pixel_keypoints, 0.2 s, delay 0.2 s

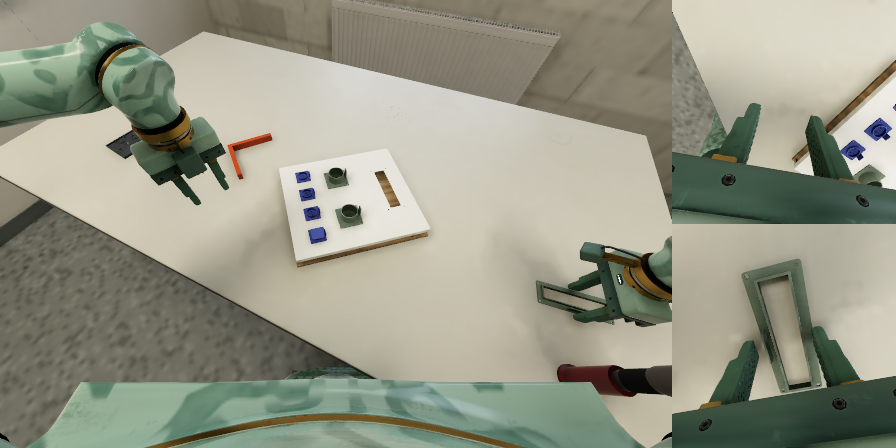R 483 153 481, 0 53 85, 32 -80 50, 54. L -239 -64 458, 0 52 85, 77 -54 33, 46. Base. Head 0 58. Camera 507, 0 -53 -85

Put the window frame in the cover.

R806585504743635514738595493 L336369501 B500500500
